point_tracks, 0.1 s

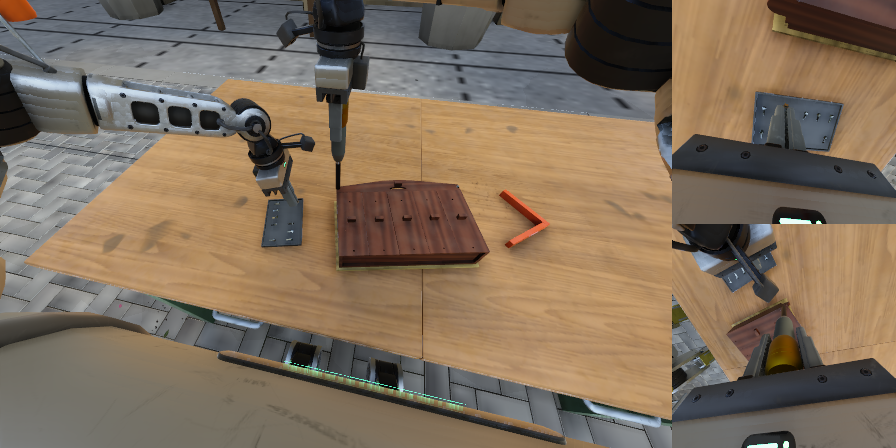R 4 -182 425, 0 57 82, 19 -80 56, 34. L -109 -60 560, 22 60 77, -2 79 -61, 2. Base. Head 11 55. Camera 1232, 0 -58 -82
0: (337.8, 50.7, 0.327)
1: (334.4, 135.2, 0.410)
2: (339.8, 119.1, 0.440)
10: (270.2, 160.0, 0.468)
11: (290.7, 202.4, 0.554)
12: (291.9, 196.1, 0.567)
base: (0.000, 0.000, 0.000)
head: (0.197, 0.956)

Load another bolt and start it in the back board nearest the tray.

0: (337.8, 55.3, 0.332)
1: (334.9, 136.4, 0.417)
2: (339.3, 123.2, 0.442)
10: (262.8, 155.4, 0.459)
11: (294.3, 197.9, 0.535)
12: (295.9, 192.1, 0.547)
